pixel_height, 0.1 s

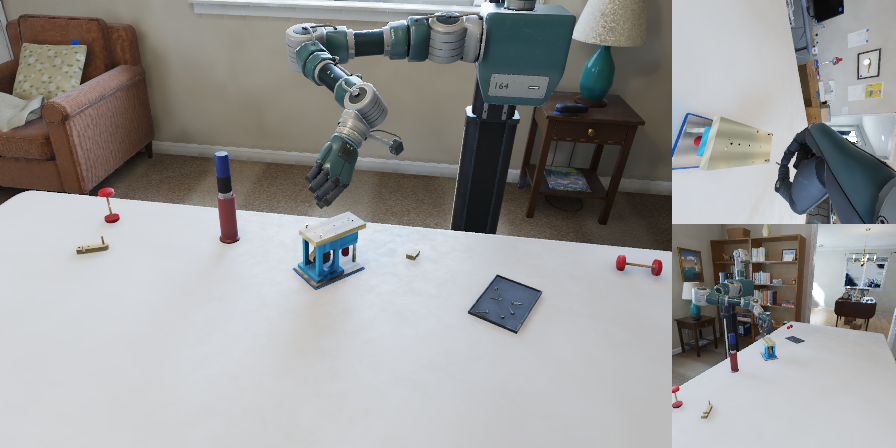R -34 511 939, -59 80 -2, 4 0 -100, 0, tips 17 40 106, 19 53 108, 6 43 70, -10 41 62, -21 40 56. Base. Camera 662, 1 51 86, 100 -1 0

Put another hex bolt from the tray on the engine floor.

R313204147500499501500t500500500i500499499m500500500r500500500l500500500 B500500500
